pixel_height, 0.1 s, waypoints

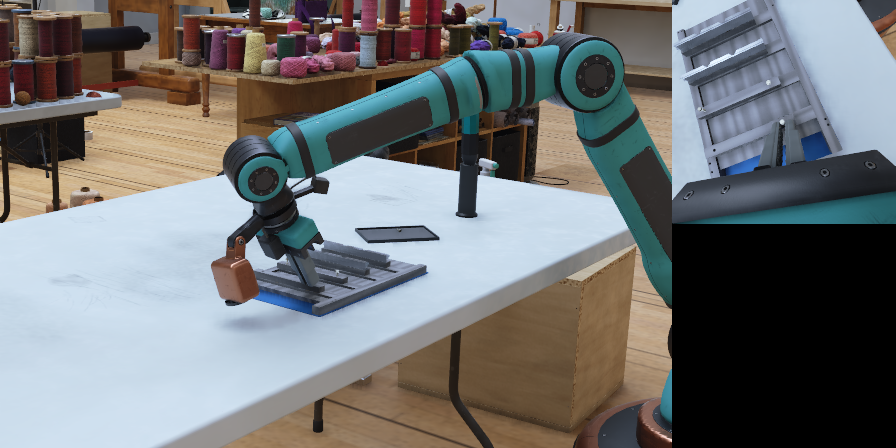R -32 531 1719, 37 86 35, 68 1 -73, 6. Base. Camera 572, 1 25 97, 100 -2 0

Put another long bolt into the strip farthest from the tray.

R308277039500500500494 B500499500
